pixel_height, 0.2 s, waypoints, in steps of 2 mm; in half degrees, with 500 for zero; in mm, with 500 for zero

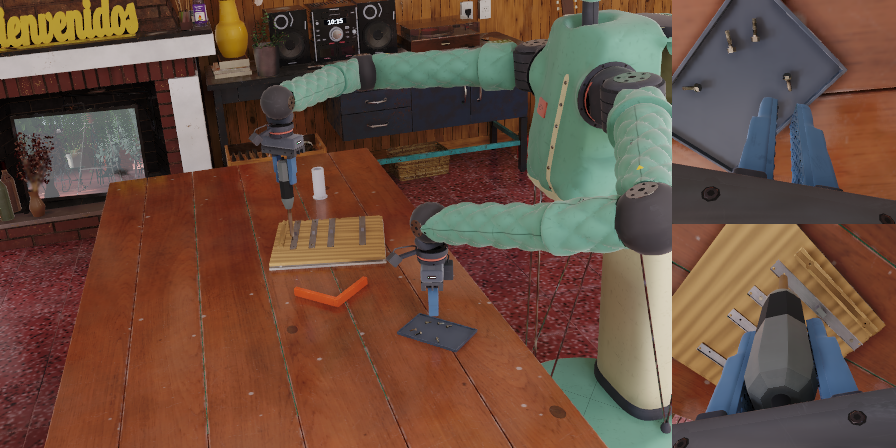R -189 679 1929, 0 100 0, -83 0 56, 34. L 149 856 1490, 0 100 0, 13 0 99, 12. Camera 1659, -3 39 92, 100 8 0

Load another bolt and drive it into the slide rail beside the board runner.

R286178489500500500466 L433307402
